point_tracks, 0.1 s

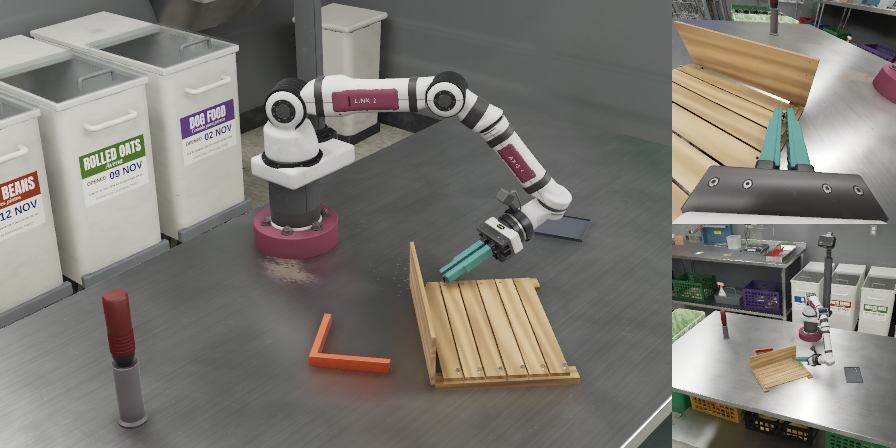R 205 90 1820, -81 54 -21, -46 -39 80, 6. Camera 952, -3 -89 -45
0: (499.6, 236.3, 1.845)
1: (452.0, 275.7, 1.810)
2: (444.0, 269.5, 1.830)

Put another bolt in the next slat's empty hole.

0: (499.4, 237.7, 1.846)
1: (451.0, 276.4, 1.813)
2: (444.9, 271.7, 1.830)
